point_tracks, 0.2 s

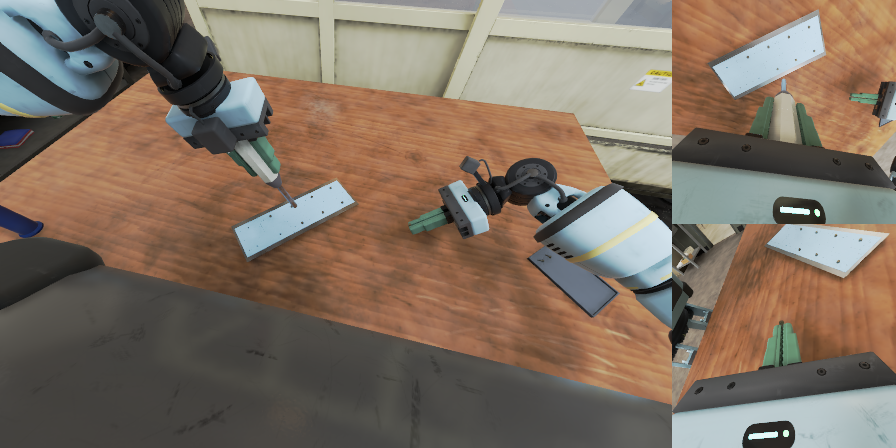R 172 6 488, -84 39 37, -2 -72 70, 2. L -119 -95 365, 25 43 87, 97 -7 -24, 30. Base. Camera 1246, 0 -53 -85
0: (473.3, 202.5, 0.443)
1: (415.6, 229.5, 0.480)
2: (412.9, 222.3, 0.495)
10: (207.0, 97.6, 0.260)
11: (275.5, 162.9, 0.359)
12: (248.4, 166.9, 0.371)
base: (0.000, 0.000, 0.000)

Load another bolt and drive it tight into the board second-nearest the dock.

0: (446.9, 202.3, 0.460)
1: (391.5, 225.7, 0.488)
2: (389.3, 218.8, 0.501)
10: (247.4, 84.3, 0.245)
11: (297.2, 160.3, 0.347)
12: (276.2, 162.2, 0.353)
